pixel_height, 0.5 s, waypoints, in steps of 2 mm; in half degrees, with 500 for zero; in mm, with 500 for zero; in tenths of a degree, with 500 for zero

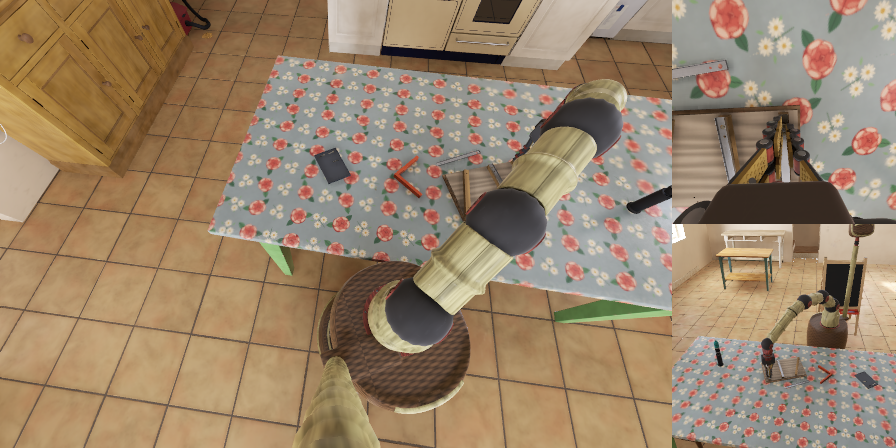R 699 809 619, 1 100 0, 98 -1 22, 5. Base. Camera 1623, 0 92 40, 100 0 0

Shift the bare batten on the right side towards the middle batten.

R522158412500500500504 B500500500
